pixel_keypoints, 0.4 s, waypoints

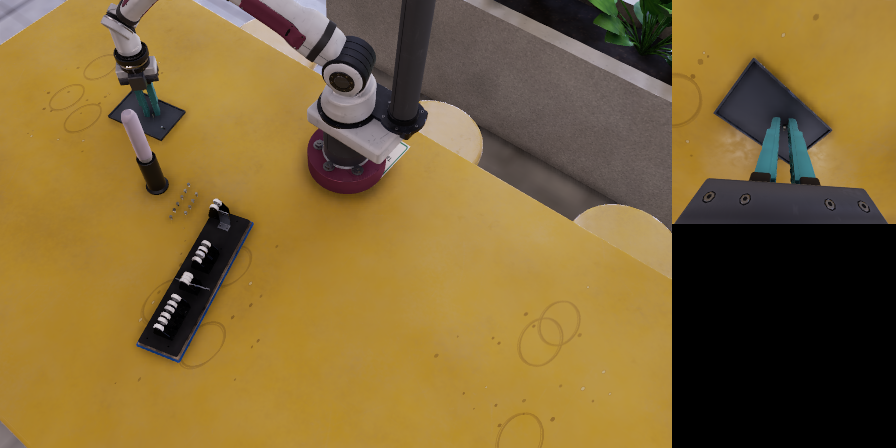R -420 -259 1442, 1 57 82, 99 -14 8, 11. Camera 1875, 0 -52 -85

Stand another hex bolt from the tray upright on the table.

R302269500311330501321329500
